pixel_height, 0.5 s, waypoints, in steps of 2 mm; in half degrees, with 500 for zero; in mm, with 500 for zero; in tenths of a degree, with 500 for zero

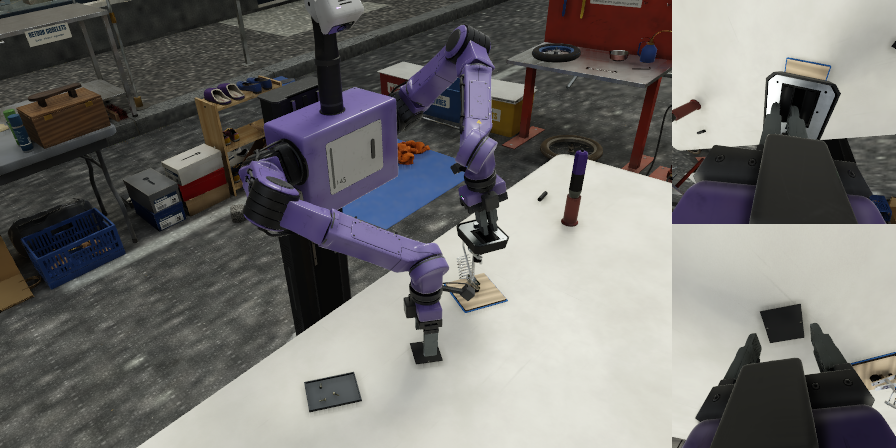R 123 888 863, 0 100 0, -9 0 100, 72. L 296 730 1052, 20 98 5, -95 20 -24, 13. Base. Camera 1700, -5 55 83, 100 9 0

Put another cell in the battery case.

R425336406 L487227483500500500496 B500500500
